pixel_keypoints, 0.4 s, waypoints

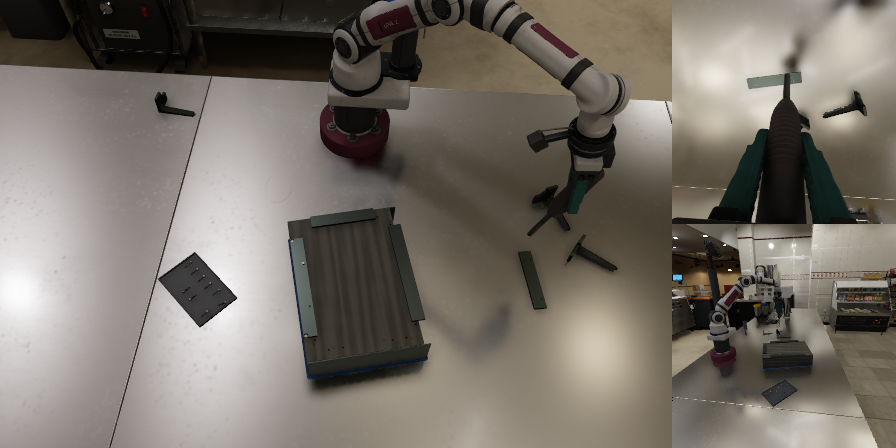R 421 -46 1050, 14 59 80, 15 -81 57, 32. Camera 1108, 0 -54 -84

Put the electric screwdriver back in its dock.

R795309565785390563783379546
